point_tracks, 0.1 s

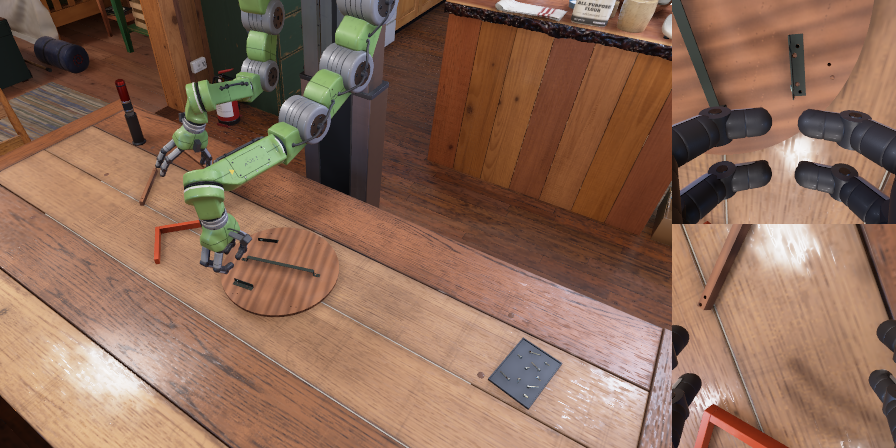R -455 -171 1436, -39 66 65, 77 -15 62, 120, tips 18 -69 147, 18 68 147, -18 68 146, -18 -68 147. L -263 90 1187, 4 66 75, -49 67 -55, 14, tips 18 15 130, 18 -15 131, -18 -15 130, -18 15 131. Base. Camera 1710, 0 -74 -68
0: (190.6, 134.6, 1.358)
1: (159.3, 167.5, 1.393)
2: (204.8, 164.0, 1.479)
3: (0.018, -0.069, 0.147)
4: (0.018, 0.068, 0.147)
5: (-0.018, 0.068, 0.146)
6: (-0.018, -0.068, 0.147)
10: (217.3, 228.2, 1.096)
11: (224.2, 264.6, 1.177)
12: (232.7, 254.8, 1.196)
13: (0.018, 0.015, 0.130)
14: (0.018, -0.015, 0.131)
15: (-0.018, -0.015, 0.130)
16: (-0.018, 0.015, 0.131)
base: (0.000, 0.000, 0.000)

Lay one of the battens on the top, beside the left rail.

0: (183.7, 133.1, 1.383)
1: (148.6, 157.3, 1.423)
2: (195.4, 163.9, 1.501)
3: (0.018, -0.068, 0.147)
4: (0.018, 0.068, 0.146)
6: (-0.018, -0.068, 0.146)
10: (217.3, 228.3, 1.096)
11: (224.3, 264.6, 1.177)
12: (232.6, 254.9, 1.196)
15: (-0.018, -0.015, 0.131)
